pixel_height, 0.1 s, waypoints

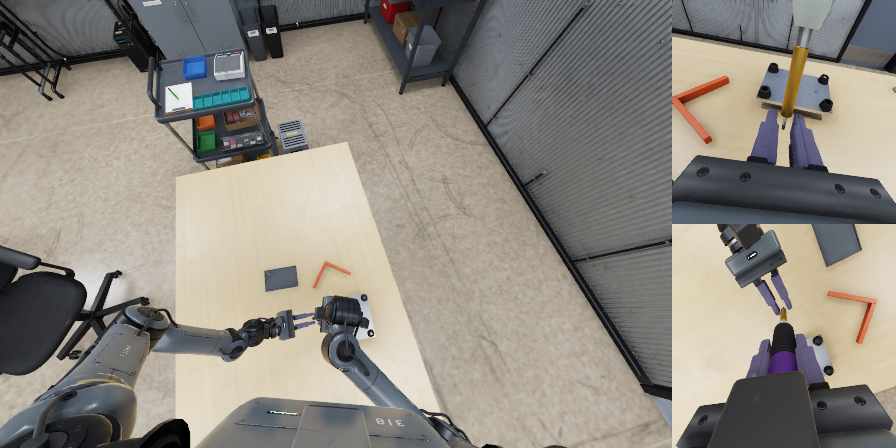R -41 777 -16, -29 96 -7, 6 9 99, 29. L -96 931 -28, 89 42 19, 21 0 -98, 18. Base. Camera 1055, 0 93 36, 100 0 0

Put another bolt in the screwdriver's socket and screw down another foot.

R325314276500501499471 L305319132500500500500 B500500500
